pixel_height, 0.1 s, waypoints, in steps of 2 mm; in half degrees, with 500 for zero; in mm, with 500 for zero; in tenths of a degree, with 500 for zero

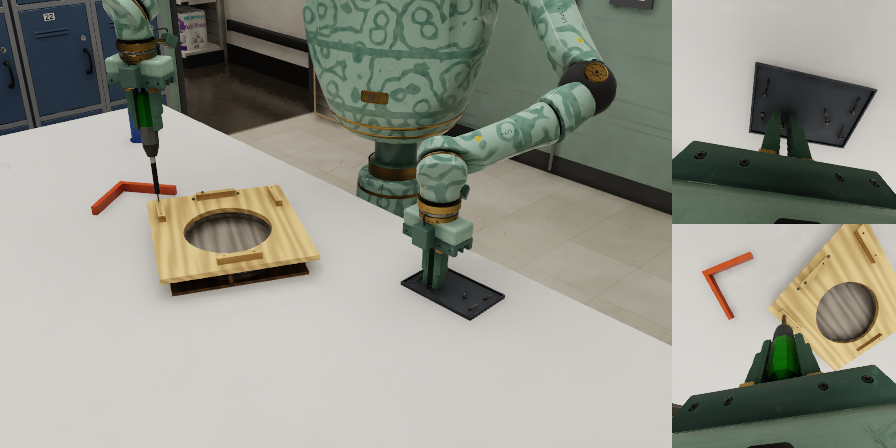R -347 423 1222, 1 100 0, 96 -1 -26, 30. L 165 624 1001, 0 100 0, 67 0 -74, 10. Base. Camera 1402, 0 46 89, 100 0 0

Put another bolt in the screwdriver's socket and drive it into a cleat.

R147122489500500500485 L433279388500501500500
